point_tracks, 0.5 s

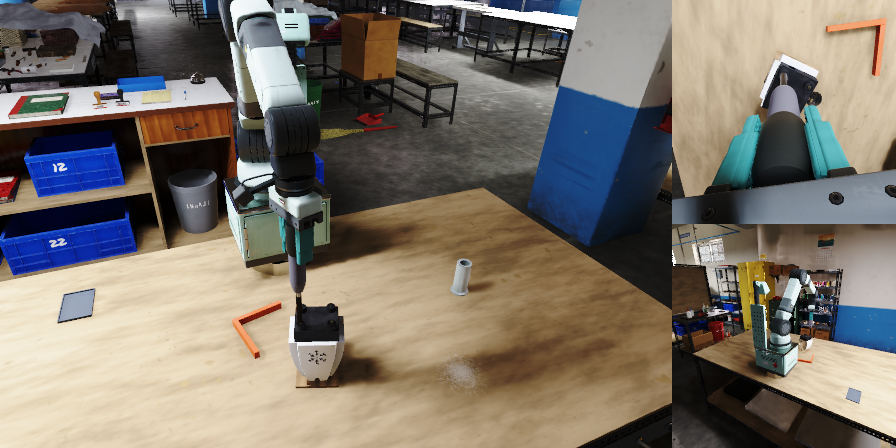R -70 47 801, -1 86 52, -61 -42 68, 37. Camera 797, 1 -86 -52
0: (293.5, 189.4, 0.738)
1: (305.2, 256.7, 0.781)
2: (287.7, 242.1, 0.820)

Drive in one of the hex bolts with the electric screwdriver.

0: (295.2, 189.0, 0.740)
1: (300.8, 251.3, 0.795)
2: (294.5, 246.1, 0.809)
